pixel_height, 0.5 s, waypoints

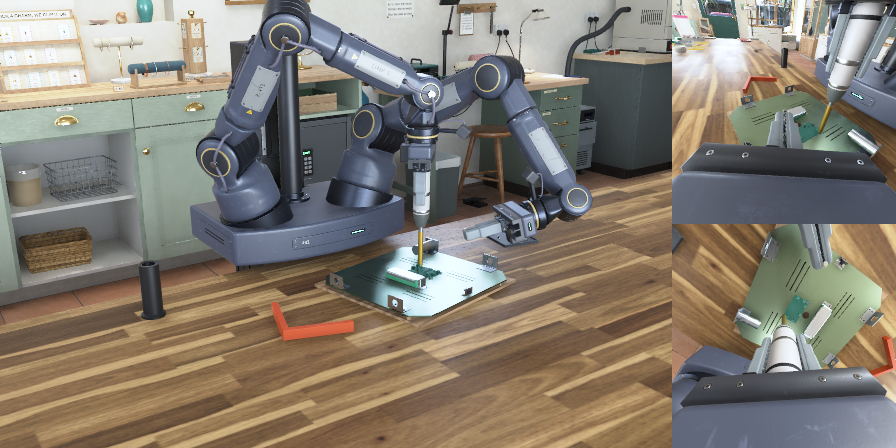R 173 436 1526, 0 100 0, -20 0 -98, 35. L 265 494 1445, -96 23 -16, -15 2 99, 2. Base. Camera 614, -1 31 95, 100 2 0

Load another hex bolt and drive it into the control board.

R422178217500500500465 L469233120500500500499 B500500500
